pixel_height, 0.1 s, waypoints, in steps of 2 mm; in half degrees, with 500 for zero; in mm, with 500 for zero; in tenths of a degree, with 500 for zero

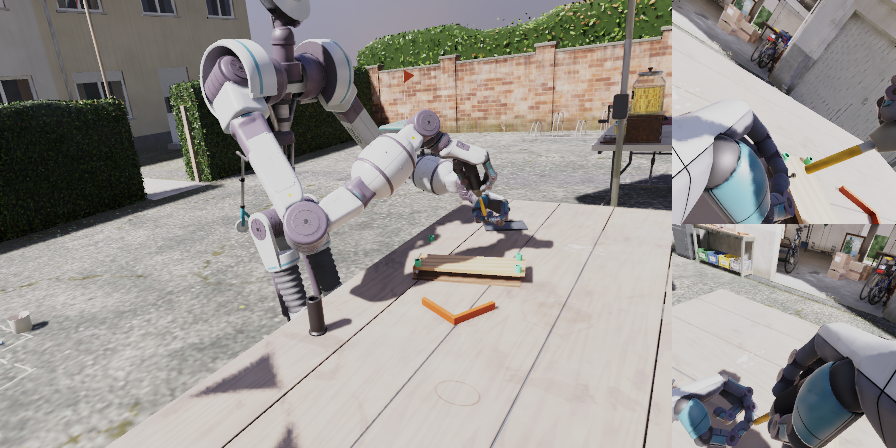R 388 341 1307, 22 93 29, 88 -6 -47, 22, tips 22 37 153, 33 77 154, 8 81 153. L 432 480 1339, -48 37 -79, -86 -2 51, 0, tips 24 -50 133, 28 -66 135, 9 -55 83. Base. Camera 1352, -3 31 95, 99 11 0

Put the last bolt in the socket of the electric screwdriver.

R475185502499500500485t501526491i499493498m499481491 L486222436500501500500t501497498i501501499m500500500 B500500500
